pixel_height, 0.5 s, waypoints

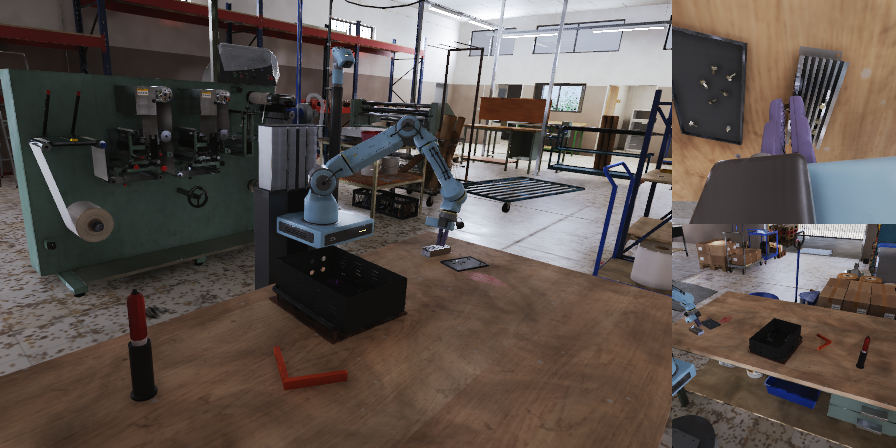R 423 505 1549, -19 95 -24, -77 0 63, 6. Base. Camera 559, 1 28 96, 100 -4 0

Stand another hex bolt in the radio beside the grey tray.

R431240055491536510498 B500500500
